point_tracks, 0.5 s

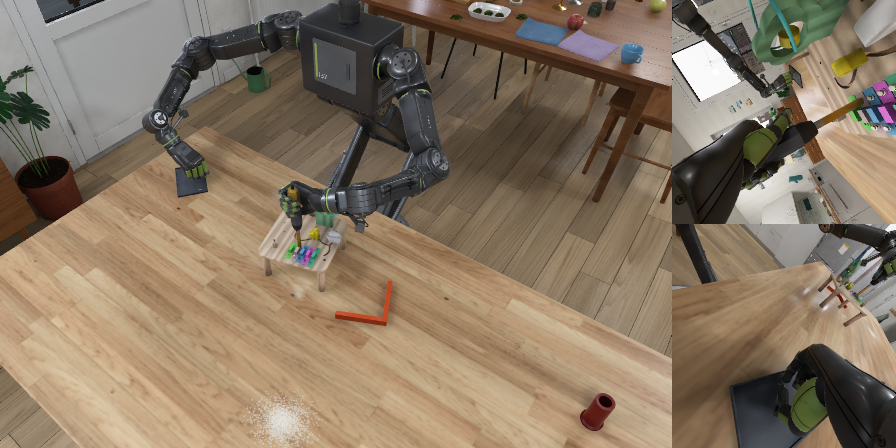R -458 -156 1738, 2 70 72, 87 35 -36, 1, tips 17 35 106, 18 59 108, 7 44 74, -10 40 66, -22 39 60. L -147 -15 1278, -87 49 -4, 37 61 -70, 0, tips 65 -96 79, 21 -30 72, 5 -28 61, -12 -27 55, -27 -34 64. Base. Camera 1890, -2 -70 -71
0: (188.8, 146.9, 1.652)
1: (194.2, 175.0, 1.742)
2: (199.2, 177.0, 1.734)
3: (0.017, 0.035, 0.106)
4: (0.018, 0.059, 0.108)
5: (0.007, 0.044, 0.074)
6: (-0.010, 0.040, 0.066)
7: (-0.022, 0.039, 0.060)
10: (317.5, 192.5, 1.283)
11: (275.9, 219.1, 1.271)
12: (273.5, 214.2, 1.285)
13: (0.065, -0.096, 0.079)
14: (0.021, -0.030, 0.072)
15: (0.005, -0.028, 0.061)
16: (-0.012, -0.027, 0.055)
17: (-0.027, -0.034, 0.064)
base: (0.000, 0.000, 0.000)

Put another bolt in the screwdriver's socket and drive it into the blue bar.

0: (190.5, 149.4, 1.661)
1: (196.0, 177.2, 1.751)
2: (200.8, 179.2, 1.743)
3: (0.017, 0.036, 0.106)
4: (0.018, 0.058, 0.108)
7: (-0.021, 0.039, 0.059)
10: (317.6, 193.2, 1.285)
11: (276.1, 219.8, 1.273)
12: (273.7, 214.9, 1.288)
13: (0.064, -0.096, 0.080)
14: (0.021, -0.030, 0.068)
15: (0.005, -0.030, 0.060)
16: (-0.012, -0.028, 0.052)
17: (-0.027, -0.035, 0.062)
